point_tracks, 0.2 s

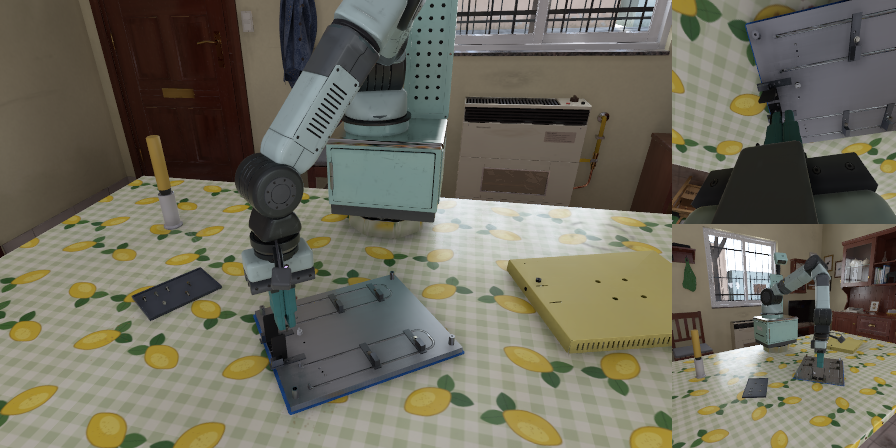R -80 146 684, 4 89 46, 93 -21 31, 5. Camera 1282, -4 -88 -46
0: (275.8, 250.5, 0.628)
1: (275.8, 318.7, 0.680)
2: (291.4, 314.3, 0.688)

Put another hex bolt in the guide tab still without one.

0: (274.4, 255.7, 0.631)
1: (276.2, 322.8, 0.684)
2: (288.5, 319.3, 0.690)
